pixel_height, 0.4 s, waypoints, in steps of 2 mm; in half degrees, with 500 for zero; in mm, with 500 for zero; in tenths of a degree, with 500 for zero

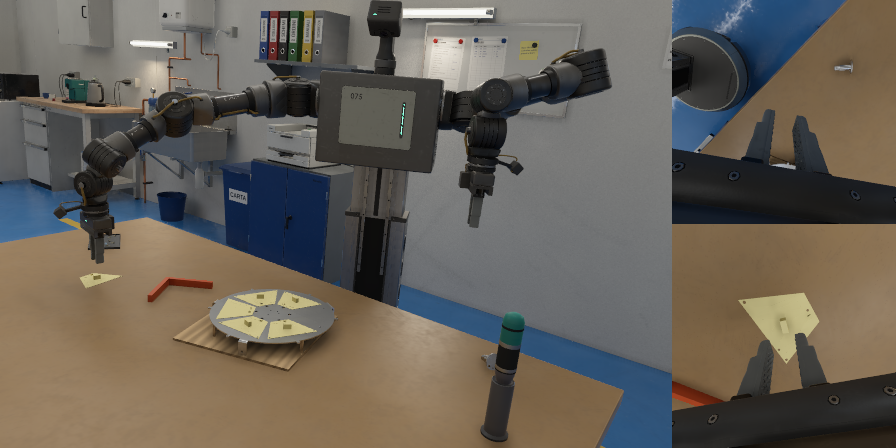R -616 528 1407, 0 100 1, -67 0 75, 26. L 348 307 1237, -1 100 -1, -10 -2 -99, 22. Base. Camera 1353, 2 26 96, 100 -7 0

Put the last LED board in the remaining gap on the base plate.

R096273387500498500500 L473220523
